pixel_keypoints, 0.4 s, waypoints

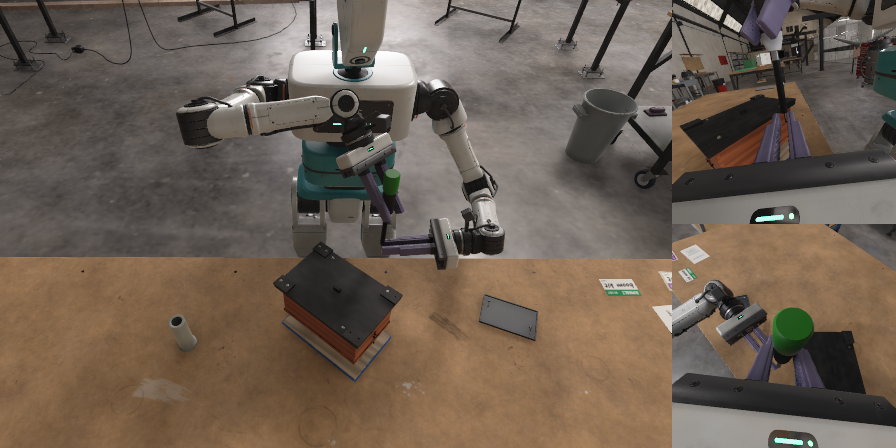R 127 -26 948, 43 88 22, -74 48 -47, 30. L 126 58 1050, -100 7 6, -1 -73 69, 12. Base. Camera 1767, 2 -69 -72

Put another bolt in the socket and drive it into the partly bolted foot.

R533410501558479493551485507 L597528500548524502549541497 B500500500
